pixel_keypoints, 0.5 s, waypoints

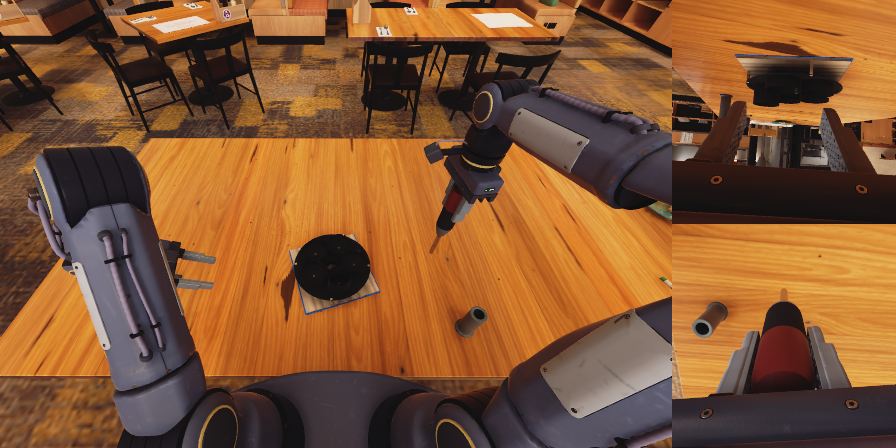R 246 -33 578, -2 63 77, -17 -76 62, 37. L -308 117 667, 81 25 54, -18 -76 62, 60. Base. Head 0 50. Camera 729, 0 -64 -77

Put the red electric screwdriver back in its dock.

R697439415664513448659501410 L315558500 B500500500
